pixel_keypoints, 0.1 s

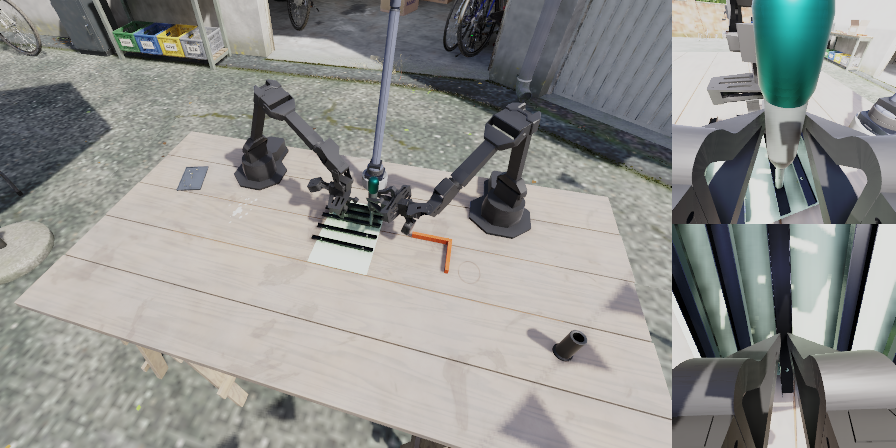R 20 -32 1247, 3 68 73, -30 71 -64, 6. L 117 -86 1144, -78 -21 58, 57 -61 55, 29. Camera 1683, -3 -68 -73

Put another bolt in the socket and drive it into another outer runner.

R504447500506479503504491497 L568469500538454498532465503
